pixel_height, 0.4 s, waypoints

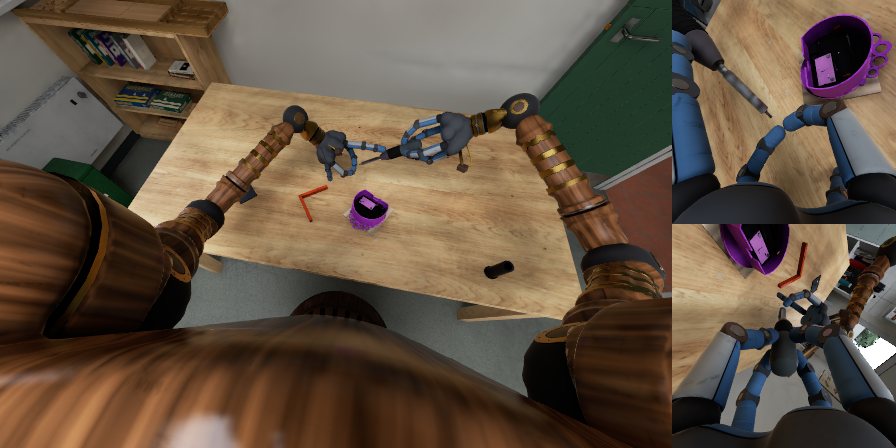R 240 563 543, -79 60 15, -51 -77 39, 30, tips 0 -24 178, 24 0 178, 0 26 178, -26 -1 178. L 76 698 573, 73 67 -14, -18 -1 -98, 3, tips 0 12 162, 140 0 163, 0 -11 162, -141 0 162. Base. Camera 830, 0 90 43, 100 0 0

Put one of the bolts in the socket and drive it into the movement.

R408147267500500500485t499521488i471500483m499470481r530498482 L355166132500500500513t500506501i506500495m500493501r495500496 B500500500
